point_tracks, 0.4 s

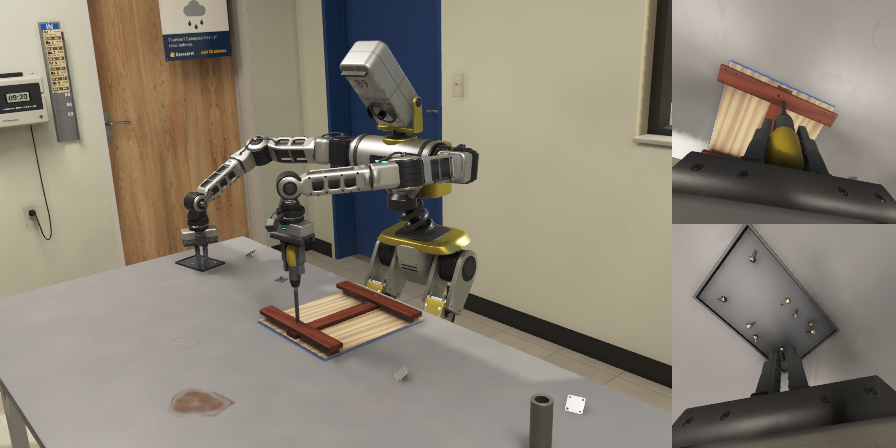R -437 130 2275, 5 96 29, 95 -13 28, 10. L -104 108 1713, 4 96 28, -74 -16 65, 34. Base. Camera 1529, -5 -96 -29
0: (198.0, 227.8, 2.240)
1: (197.3, 263.4, 2.271)
2: (206.5, 262.1, 2.279)
10: (290.3, 220.0, 1.680)
11: (285.4, 264.4, 1.731)
12: (300.9, 268.8, 1.696)
base: (0.000, 0.000, 0.000)

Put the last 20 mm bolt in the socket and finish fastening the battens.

0: (198.2, 228.4, 2.237)
1: (197.5, 264.0, 2.268)
2: (206.7, 262.6, 2.276)
10: (290.2, 221.4, 1.680)
11: (286.8, 266.1, 1.729)
12: (299.5, 269.7, 1.700)
